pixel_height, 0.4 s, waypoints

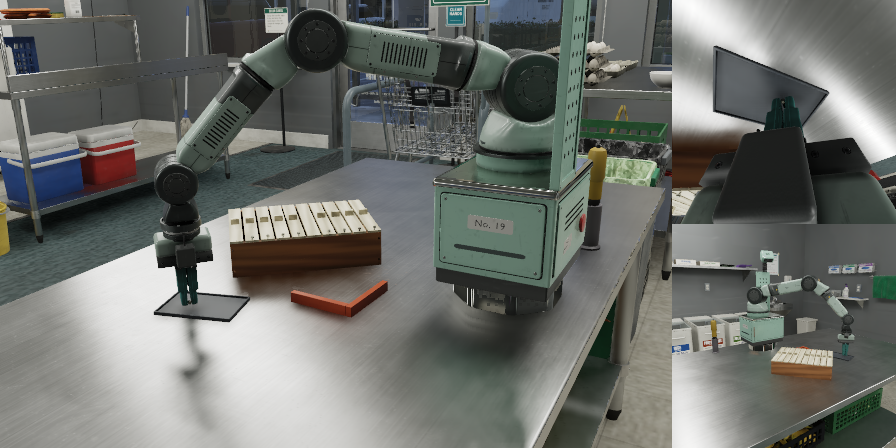R -282 488 1090, -2 100 7, -95 0 -31, 6. Camera 513, -1 31 95, 100 3 0

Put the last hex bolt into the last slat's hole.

R188300016500489500494
